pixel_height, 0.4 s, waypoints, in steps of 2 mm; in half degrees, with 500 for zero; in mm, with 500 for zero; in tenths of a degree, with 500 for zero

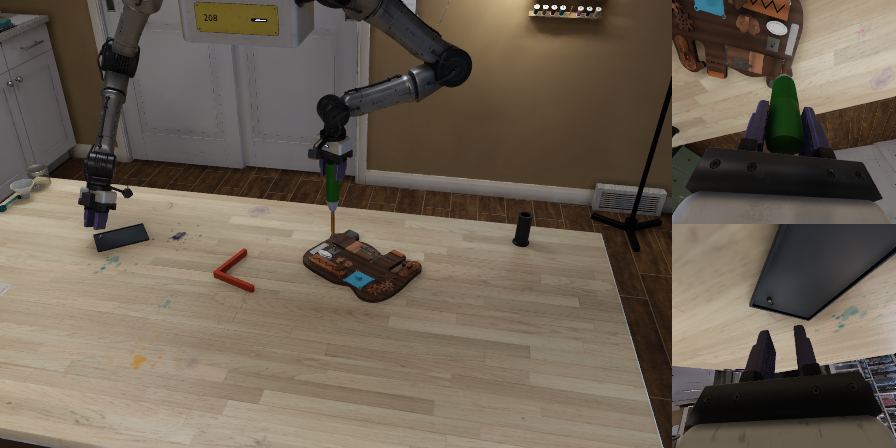R -707 959 1520, -17 90 -41, 90 -2 -43, 26. L -12 778 1495, -1 100 -1, -77 0 64, 37. Base. Camera 1780, 0 53 85, 100 0 0

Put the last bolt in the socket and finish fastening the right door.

R092226405499499504500 L332170502500500500463
